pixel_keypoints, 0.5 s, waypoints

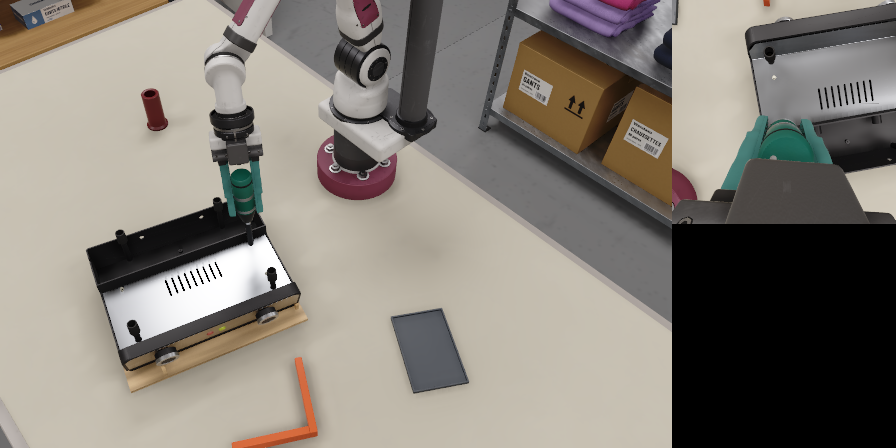R -155 -30 1080, 5 85 52, -98 15 -14, 34. Camera 970, 1 -65 -76

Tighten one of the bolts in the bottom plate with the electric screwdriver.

R401380504416475502404477506
